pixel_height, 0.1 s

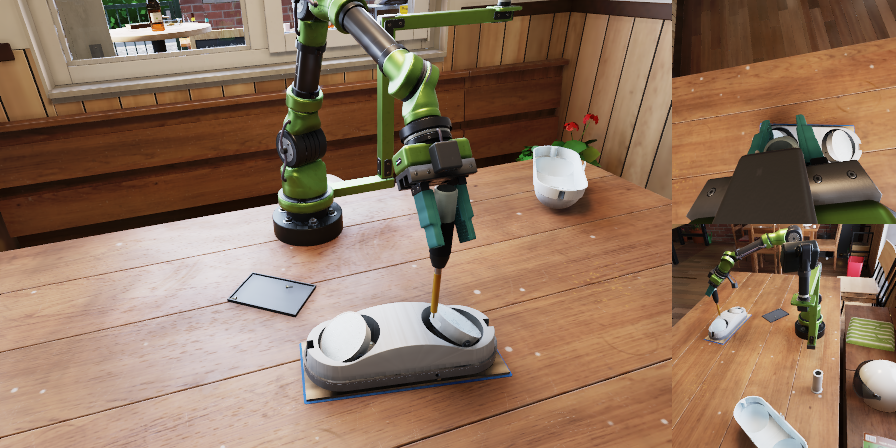R 136 311 517, 16 79 -59, -95 -3 -30, 35. Camera 556, -2 49 87, 100 5 0

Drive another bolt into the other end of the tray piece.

R451246228500500500465
